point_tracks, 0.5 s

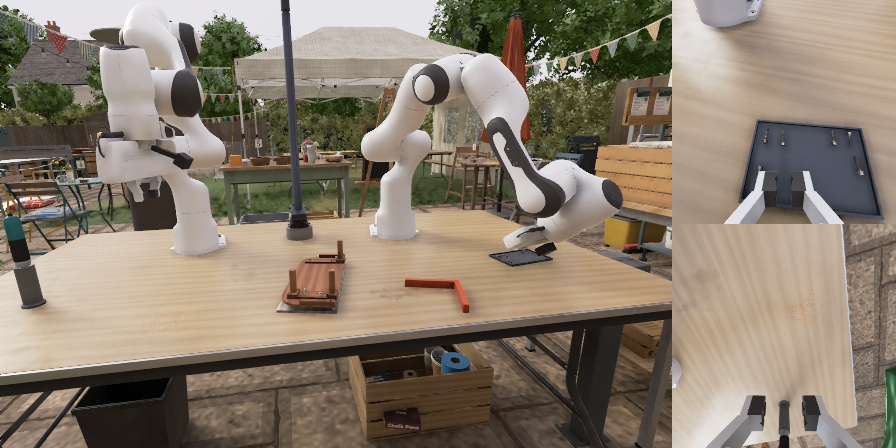R -398 -64 738, 3 97 25, -14 25 -96, 30. L 536 61 1013, -27 46 85, 92 -12 36, 11. Camera 380, -3 -97 -25
0: (136.1, 133.7, 0.708)
1: (153.5, 190.6, 0.762)
2: (137.9, 194.6, 0.714)
10: (553.9, 225.3, 0.911)
11: (524.5, 243.3, 1.018)
12: (516.6, 244.8, 1.007)

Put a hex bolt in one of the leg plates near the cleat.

0: (136.0, 133.7, 0.708)
1: (153.5, 190.6, 0.762)
2: (137.9, 194.6, 0.714)
10: (541.7, 231.4, 0.941)
11: (514.9, 248.2, 1.049)
12: (507.0, 249.8, 1.038)
